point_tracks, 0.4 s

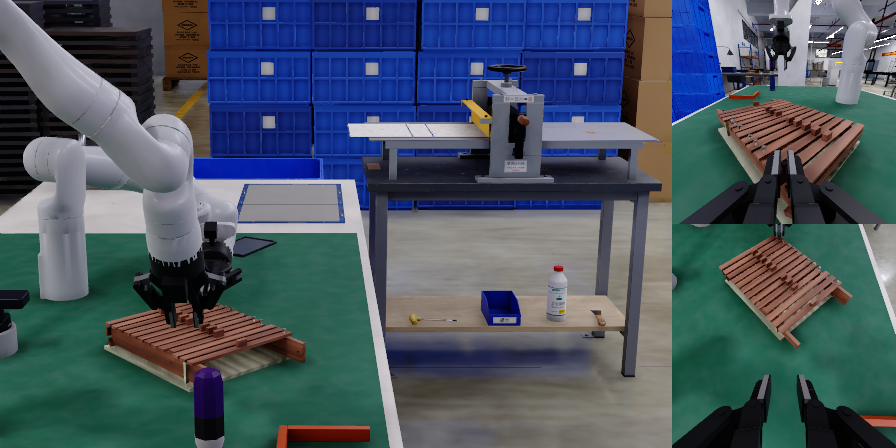R -224 131 1517, -1 72 70, 100 0 2, 28. L -248 125 1966, 1 41 -91, -100 -1 -2, 6. Camera 669, 0 -97 -24
0: (175.6, 255.5, 1.433)
1: (167.0, 311.8, 1.516)
2: (199.6, 311.7, 1.517)
10: (211.9, 260.9, 2.075)
11: (199.0, 288.3, 1.965)
12: (212.7, 288.5, 1.966)

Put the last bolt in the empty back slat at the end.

0: (175.5, 255.5, 1.433)
1: (167.0, 311.8, 1.516)
2: (199.6, 311.7, 1.517)
10: (211.9, 262.2, 2.075)
11: (199.3, 289.7, 1.965)
12: (212.5, 289.9, 1.966)
